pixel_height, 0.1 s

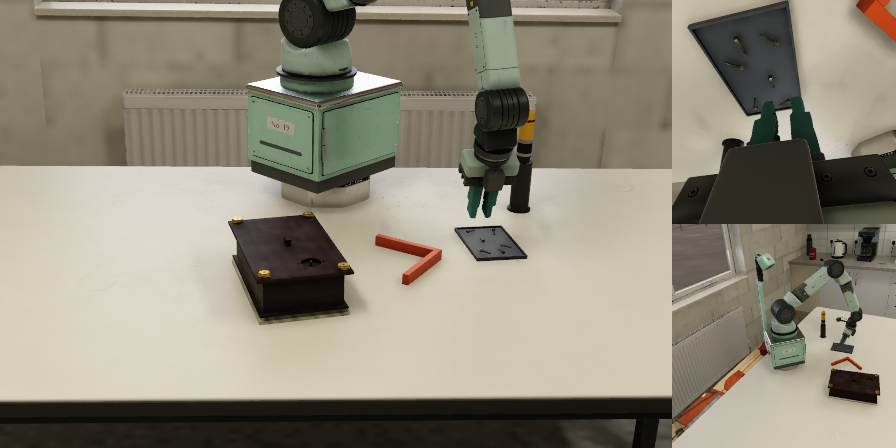R 279 635 1658, -5 94 32, -99 0 -16, 17. Camera 710, 1 38 93, 100 -2 0

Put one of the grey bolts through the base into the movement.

R485216056501499500500
